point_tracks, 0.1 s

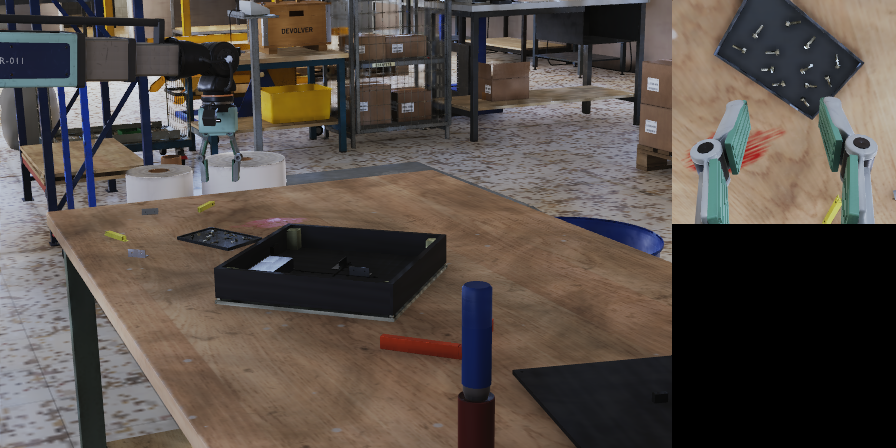R -231 -98 2234, 2 99 15, -100 2 4, 49. Base. Camera 583, -2 -97 -25
0: (217.1, 113.4, 2.216)
1: (236.5, 173.5, 2.233)
2: (202.1, 174.0, 2.236)
base: (0.000, 0.000, 0.000)

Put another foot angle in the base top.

0: (197.8, 111.6, 2.274)
1: (216.6, 170.3, 2.291)
2: (182.8, 170.8, 2.290)
